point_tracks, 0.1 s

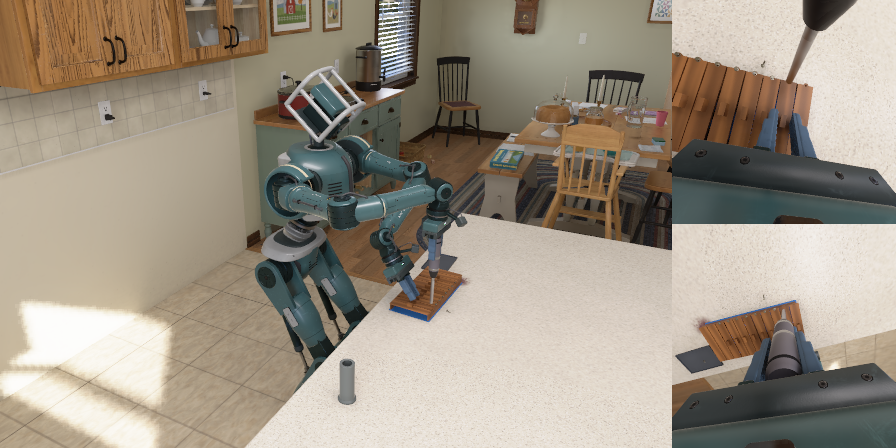R 303 91 1744, 0 92 40, -54 33 -77, 32. L 251 229 1837, 50 87 4, -52 33 -78, 18. Base. Camera 985, 0 -92 -39
0: (436.6, 216.6, 1.697)
1: (437.3, 249.4, 1.765)
2: (430.3, 255.8, 1.724)
10: (394.1, 261.6, 1.833)
11: (410.0, 296.2, 1.822)
12: (414.9, 291.2, 1.852)
base: (0.000, 0.000, 0.000)

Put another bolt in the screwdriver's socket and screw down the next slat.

0: (436.6, 216.1, 1.696)
1: (435.1, 250.9, 1.752)
2: (432.4, 253.3, 1.736)
10: (394.1, 261.4, 1.833)
11: (410.1, 296.0, 1.822)
12: (415.0, 290.9, 1.852)
base: (0.000, 0.000, 0.001)
